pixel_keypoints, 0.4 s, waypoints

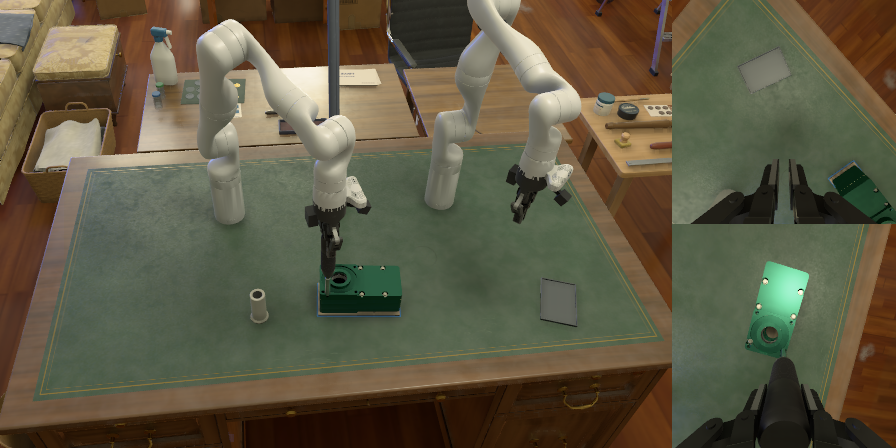R -17 45 1471, -2 71 71, 29 68 -67, 36. L 455 -27 1533, -3 71 71, -61 55 -57, 10. Camera 1349, 2 -70 -71

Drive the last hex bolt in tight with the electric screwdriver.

R492475503491525495493534512
